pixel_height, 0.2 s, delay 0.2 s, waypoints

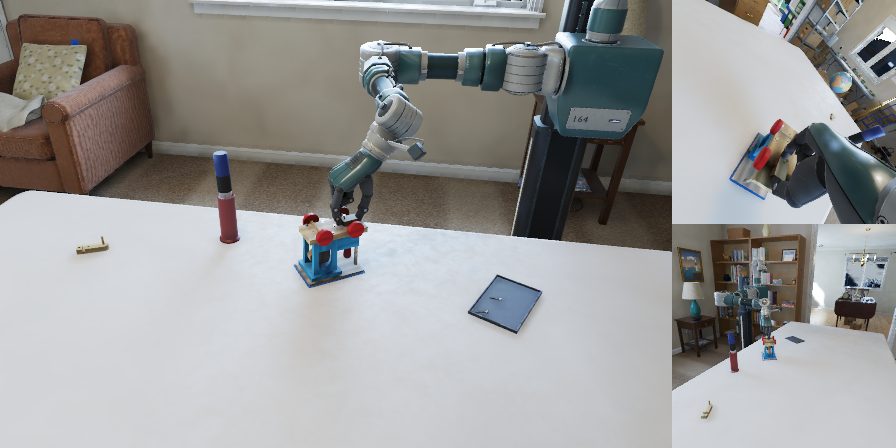R 35 544 942, -2 100 2, -90 -2 -43, 15, tips 15 26 124, 15 69 125, 6 45 63, -10 43 56, -21 42 51. Base. Camera 662, 1 51 86, 100 -1 0

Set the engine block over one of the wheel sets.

R348216118499499499505t500496501i500501500m500500500r500498501l501499500 B500499500
